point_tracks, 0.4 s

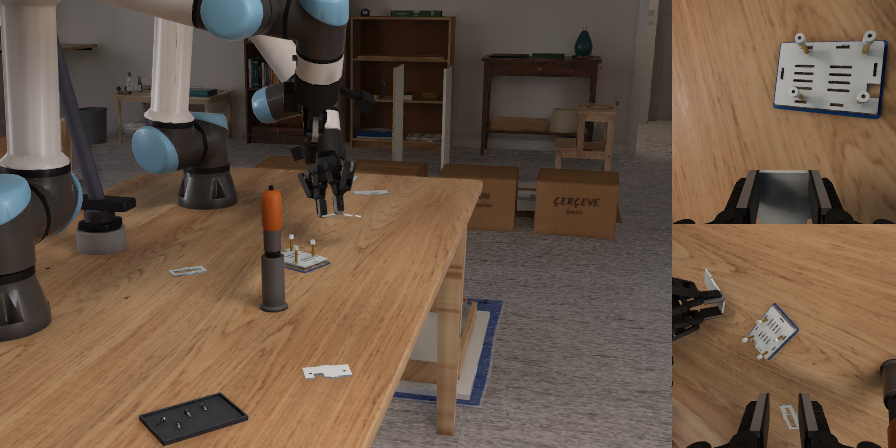R -41 -132 1466, -9 74 67, 4 67 -74, 20. L -12 -40 1736, 10 98 -14, -80 17 58, 33. Camera 524, 0 -96 -27
0: (316.0, 87.2, 1.385)
1: (310.7, 139.2, 1.480)
2: (311.0, 153.4, 1.451)
10: (323.1, 145.9, 1.753)
11: (318.7, 205.6, 1.751)
12: (339.2, 201.0, 1.720)

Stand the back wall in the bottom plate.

0: (323.7, 124.1, 1.437)
1: (315.7, 162.0, 1.543)
2: (318.4, 179.1, 1.520)
10: (299.6, 144.7, 1.709)
11: (303.0, 202.5, 1.673)
12: (311.3, 191.8, 1.639)
